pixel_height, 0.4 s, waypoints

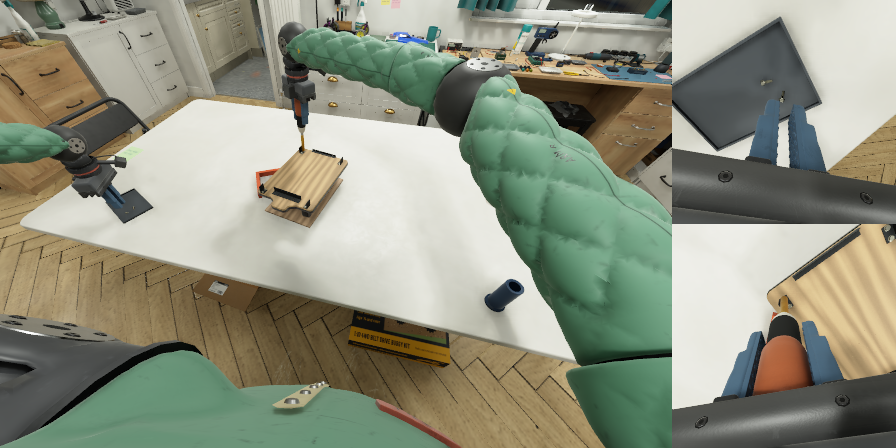R -115 390 796, -3 100 2, 67 3 -74, 34. L -692 550 553, 0 100 -1, 15 -1 -99, 11. Camera 605, 0 76 65, 100 -1 0

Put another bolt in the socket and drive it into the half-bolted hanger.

R300117214500502500466 L117202054
